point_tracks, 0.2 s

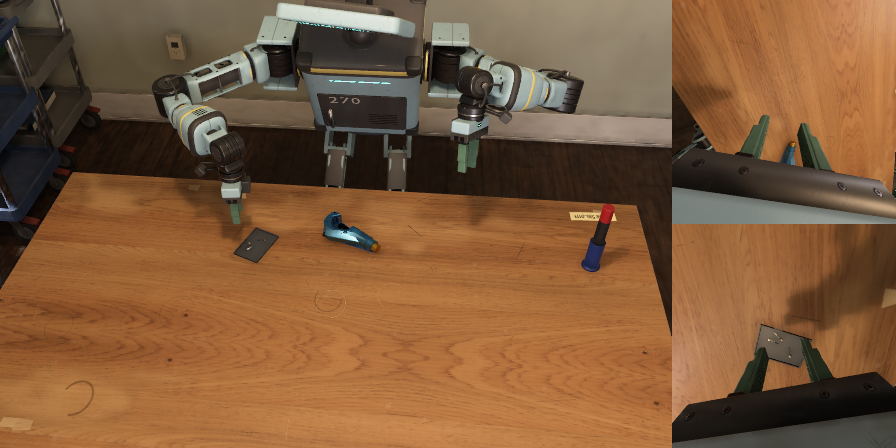R -268 -29 1915, 3 78 63, -1 -63 78, 46. L 329 -148 1769, -1 92 39, -61 31 -73, 40. Base. Camera 2157, -3 -72 -69
0: (231.0, 176.1, 1.840)
1: (235.3, 219.9, 1.890)
2: (237.5, 204.8, 1.941)
10: (470.0, 117.1, 1.722)
11: (460.4, 167.0, 1.747)
12: (471.7, 161.0, 1.791)
base: (0.000, 0.000, 0.000)

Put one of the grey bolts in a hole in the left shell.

0: (231.7, 190.2, 1.851)
1: (234.8, 232.3, 1.907)
2: (239.9, 216.1, 1.956)
10: (470.0, 117.4, 1.722)
11: (460.3, 167.2, 1.747)
12: (471.7, 161.2, 1.792)
